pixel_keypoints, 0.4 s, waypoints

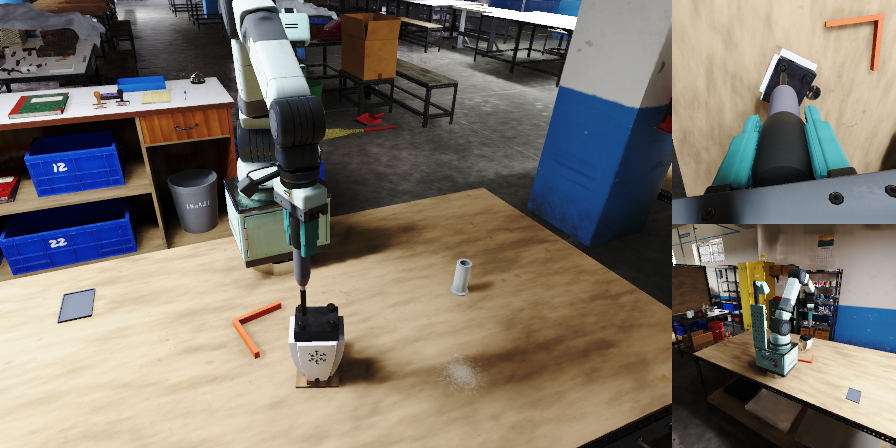R -61 34 799, -1 86 52, -61 -42 68, 37. Camera 797, 1 -86 -52

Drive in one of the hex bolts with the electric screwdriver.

R462438499467532515460524484
